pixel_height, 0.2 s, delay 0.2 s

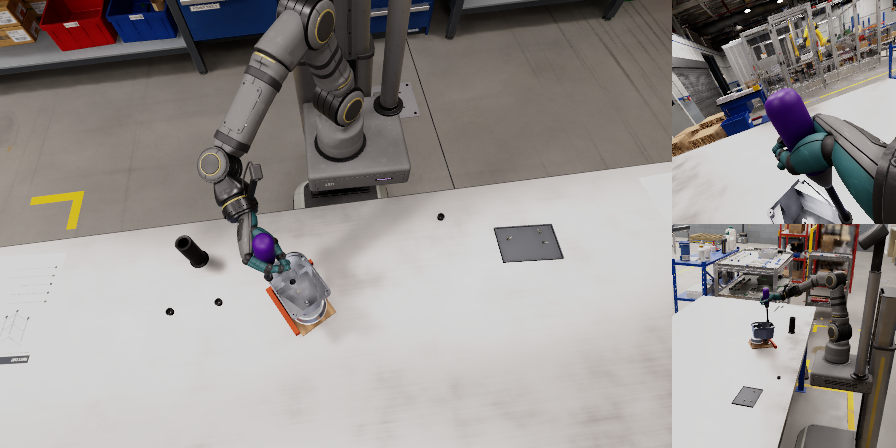R -113 613 239, 84 43 -35, -38 -1 -93, 0, tips 14 45 99, 20 47 103, 4 36 101. Base. Camera 870, -4 89 46, 100 4 0

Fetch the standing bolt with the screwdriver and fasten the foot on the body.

R284272252515502495500t504525483i496484492m500495497 B500500500
